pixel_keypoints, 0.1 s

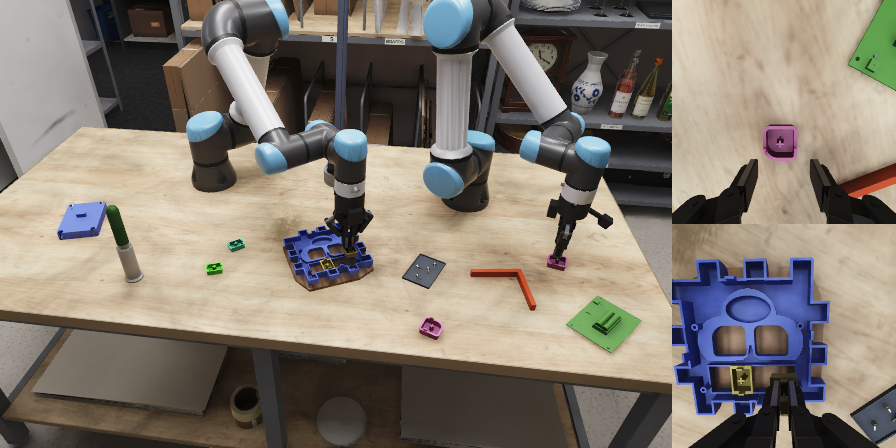R 33 37 1317, -1 80 60, 95 -18 25, 7. L 590 52 1324, 0 80 60, -41 55 -73, 54. Camera 917, 0 -80 -60

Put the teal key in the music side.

R512468504509525505515523503 L734472500720540500722516500
